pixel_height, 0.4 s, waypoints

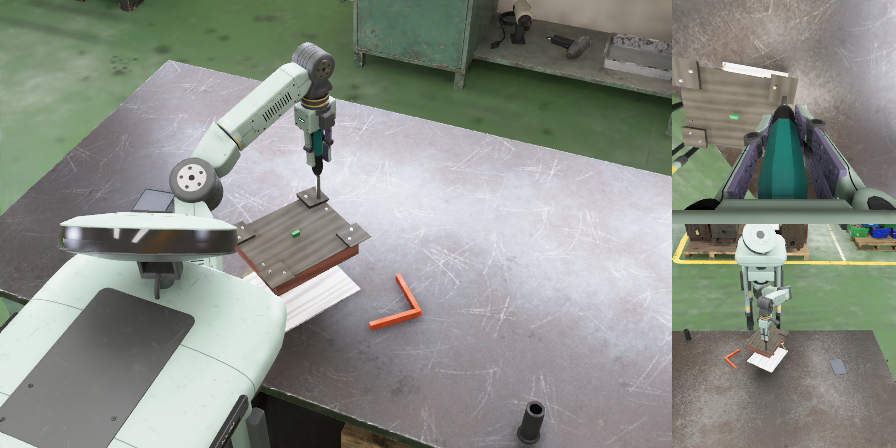R -59 1120 1413, 0 100 -2, 70 1 71, 27. Base. Camera 1448, -1 69 73, 100 1 0

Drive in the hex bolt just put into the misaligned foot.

R316154329500500500474
